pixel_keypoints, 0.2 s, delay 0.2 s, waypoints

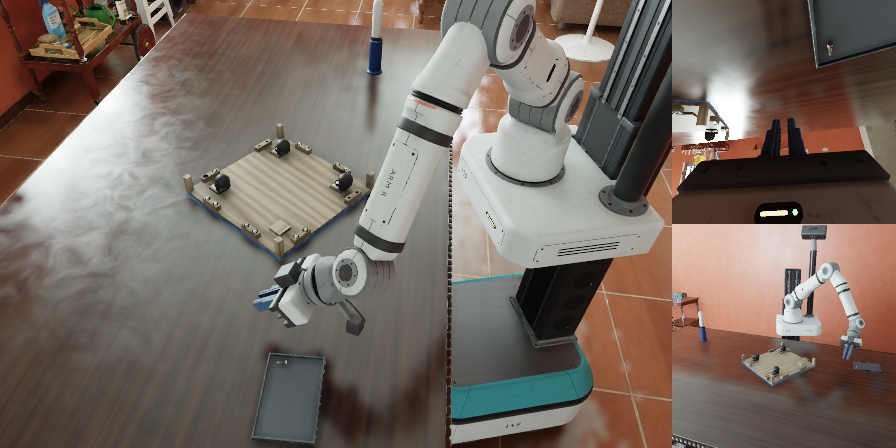R -121 129 886, -71 27 64, -37 63 -68, 9. Base. Camera 776, 0 -73 -68

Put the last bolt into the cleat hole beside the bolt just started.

R516628490455643466451669459 B501500500
